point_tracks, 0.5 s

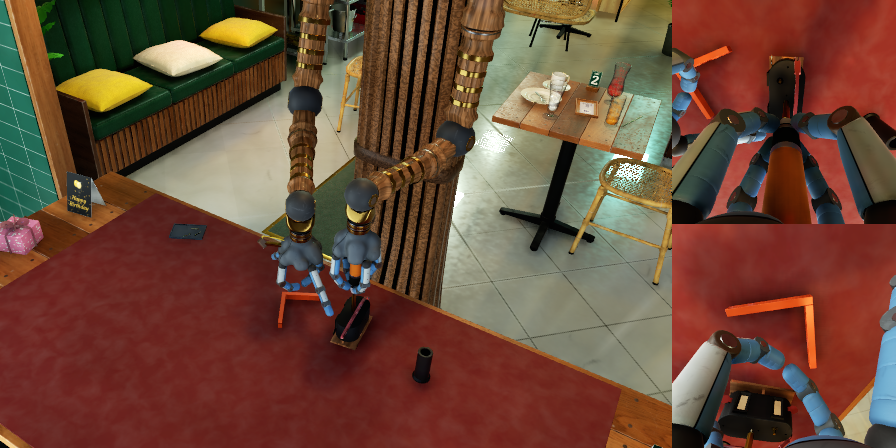R -102 182 1760, -3 81 58, 82 -31 48, 5, tips 0 -13 163, 145 0 159, 0 12 163, -146 0 157. L 48 158 1635, -5 81 58, 91 -20 36, 24, tips 0 25 178, 21 1 177, 0 -19 177, -22 -3 177. Base. Camera 1267, 4 -81 -58
0: (299.6, 253.3, 1.690)
1: (296.0, 287.4, 1.754)
2: (303.4, 284.2, 1.767)
3: (0.000, -0.013, 0.163)
4: (0.145, 0.000, 0.159)
5: (0.000, 0.012, 0.163)
6: (-0.146, 0.000, 0.157)
10: (355.8, 246.5, 1.566)
11: (360.2, 279.8, 1.643)
12: (345.4, 283.7, 1.628)
13: (0.000, 0.025, 0.178)
14: (0.021, 0.001, 0.177)
15: (0.000, -0.019, 0.177)
16: (-0.022, -0.003, 0.177)
base: (0.000, 0.000, 0.000)

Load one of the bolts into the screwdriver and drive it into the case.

0: (299.5, 253.6, 1.690)
1: (295.9, 287.6, 1.754)
2: (303.2, 284.4, 1.766)
4: (0.146, 0.000, 0.158)
10: (355.8, 249.8, 1.574)
11: (357.6, 283.6, 1.648)
12: (347.7, 286.1, 1.638)
13: (0.000, -0.001, 0.163)
14: (-0.013, 0.000, 0.154)
15: (0.000, 0.015, 0.153)
16: (0.012, 0.000, 0.154)
